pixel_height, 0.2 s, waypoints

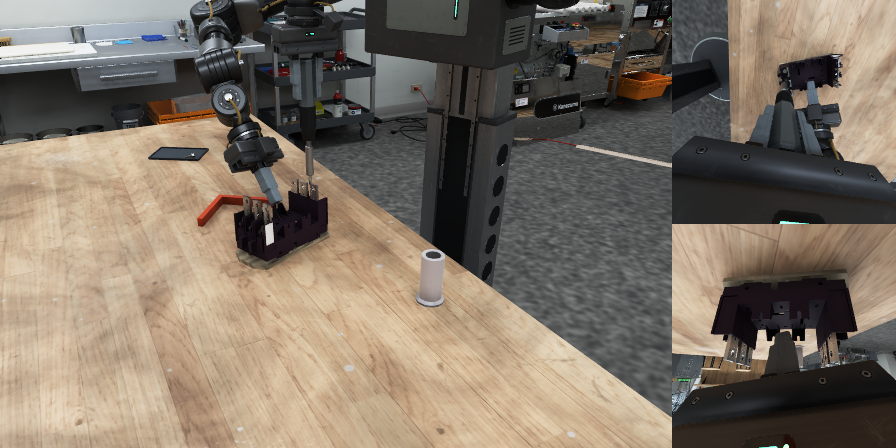R -124 443 1013, 43 76 -49, 60 17 79, 0. L -56 243 1050, 1 100 0, -91 1 -42, 29. Base. Camera 540, 0 44 90, 100 1 0

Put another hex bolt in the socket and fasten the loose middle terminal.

R276208077501498501500 L305099282500500500471 B500500500
